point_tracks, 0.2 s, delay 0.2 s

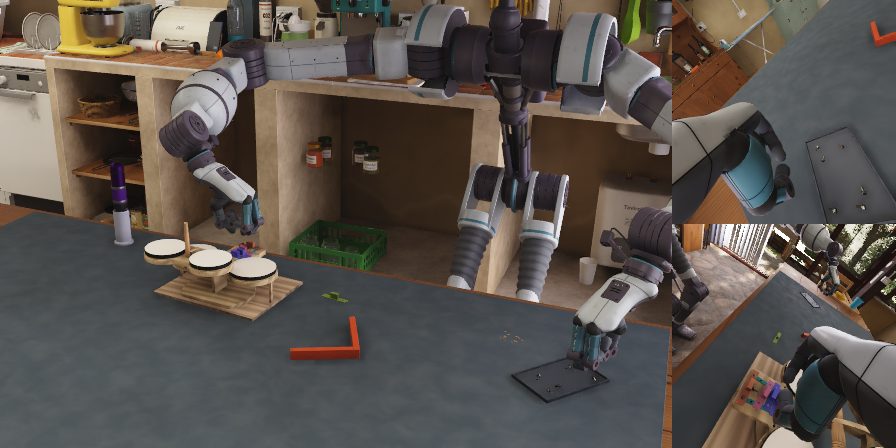R -222 24 1762, 0 93 36, 87 18 -45, 2, tips 24 42 133, 27 75 135, 9 54 93. L 440 244 1341, -1 93 37, 78 -23 59, 0, tips 24 -44 134, 27 -72 136, 9 -54 93. Base. Camera 1547, 0 -93 -37
0: (234.0, 183.0, 1.718)
1: (232.2, 232.8, 1.767)
2: (240.3, 234.6, 1.757)
3: (0.024, 0.042, 0.133)
4: (0.027, 0.075, 0.135)
5: (0.009, 0.054, 0.093)
10: (601.6, 303.1, 1.297)
11: (595.8, 363.8, 1.347)
12: (588.9, 367.6, 1.336)
13: (0.024, -0.044, 0.134)
14: (0.027, -0.072, 0.136)
15: (0.009, -0.054, 0.093)
base: (0.000, 0.000, 0.000)

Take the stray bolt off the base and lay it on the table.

0: (234.7, 183.5, 1.722)
1: (233.4, 233.3, 1.771)
2: (240.6, 235.0, 1.761)
3: (0.024, 0.046, 0.132)
4: (0.027, 0.072, 0.134)
5: (0.009, 0.054, 0.092)
10: (601.8, 303.0, 1.298)
11: (596.0, 363.6, 1.347)
12: (589.1, 367.5, 1.336)
